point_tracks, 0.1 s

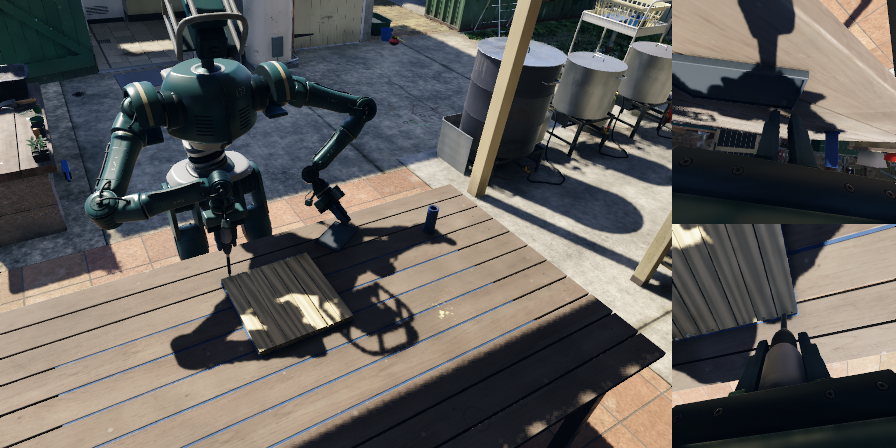R -323 59 1442, -5 79 60, -87 26 -42, 34. L 35 -14 1767, 61 78 10, 57 -53 63, 11. Base. Camera 1104, 6 -79 -61
0: (222.2, 210.0, 1.369)
1: (234.4, 240.4, 1.453)
2: (216.7, 245.5, 1.430)
10: (324.3, 193.2, 1.755)
11: (347.1, 217.0, 1.777)
12: (342.3, 221.5, 1.757)
base: (0.000, 0.000, 0.000)

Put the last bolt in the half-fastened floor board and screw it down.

0: (222.1, 210.8, 1.373)
1: (232.5, 241.6, 1.454)
2: (218.2, 245.6, 1.436)
10: (325.6, 196.7, 1.752)
11: (348.9, 219.9, 1.776)
12: (344.1, 224.8, 1.757)
